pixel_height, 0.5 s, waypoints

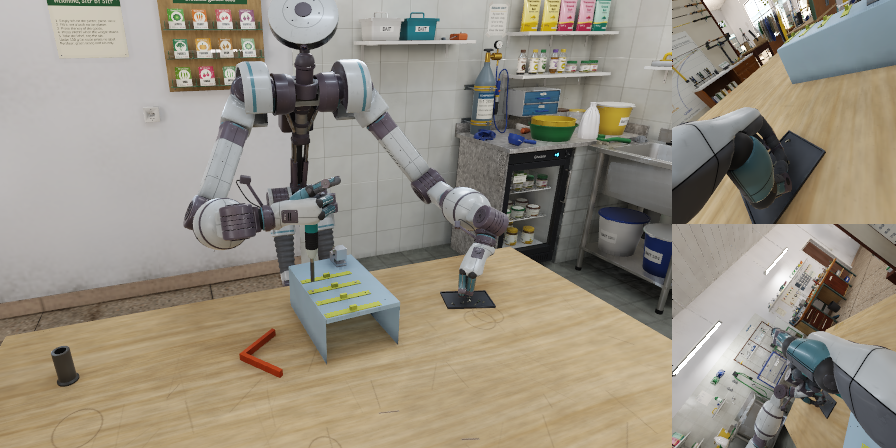R -17 369 1129, 61 -3 79, 79 -1 -61, 0, tips 86 117 98, 32 52 87, 7 52 86. L 395 737 1243, -11 99 -1, 41 5 91, 0, tips 24 -49 133, 28 -65 135, 9 -55 81. Base. Camera 752, 0 37 93, 100 1 0

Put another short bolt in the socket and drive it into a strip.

R345182415499500502500t498501500i501503494m500502493 L463283054504497512500t500498499i500502499m500500500 B500500500
